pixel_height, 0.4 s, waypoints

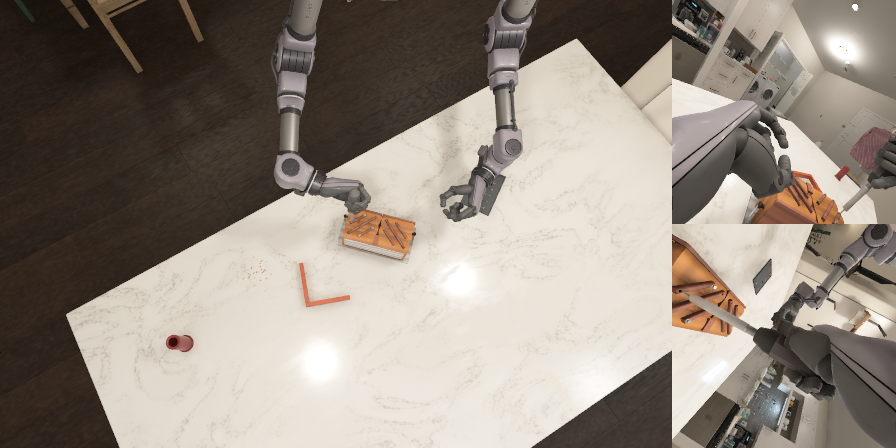R 65 1086 336, 49 24 -84, 85 7 52, 0, tips 64 97 78, 20 33 77, 5 29 63, -10 28 60, -27 40 71. L 279 1160 390, -94 22 -27, -23 17 96, 1, tips 15 -35 108, 22 -58 110, 5 -44 74, -11 -40 66, -27 -37 59. Base. Camera 1358, 0 96 29, 100 0 0

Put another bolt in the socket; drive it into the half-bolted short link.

R362221266500499500500t501498502i500500495m500501496r500501497l500500499 L441209198500500500501t500501500i500500500m500500500r500500499l500500500 B500500500
